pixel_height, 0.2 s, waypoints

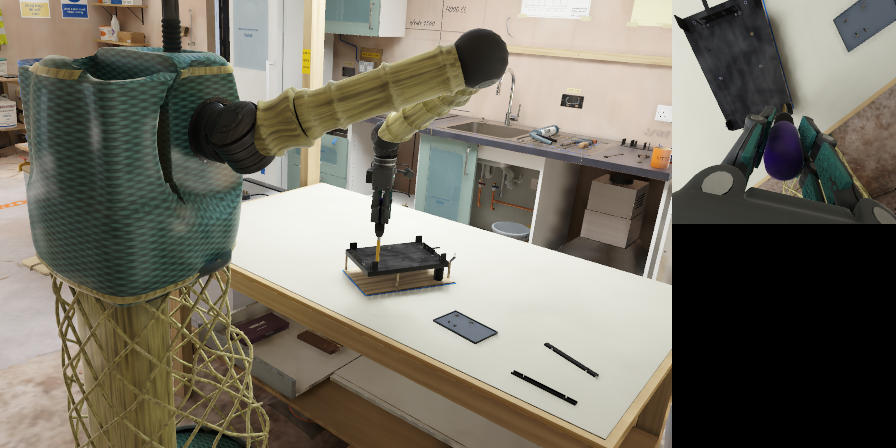R 153 550 1629, 0 100 2, -21 2 -98, 32. Base. Camera 800, 1 34 94, 100 -4 0

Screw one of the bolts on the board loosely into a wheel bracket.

R380213251500500500468 B500500500
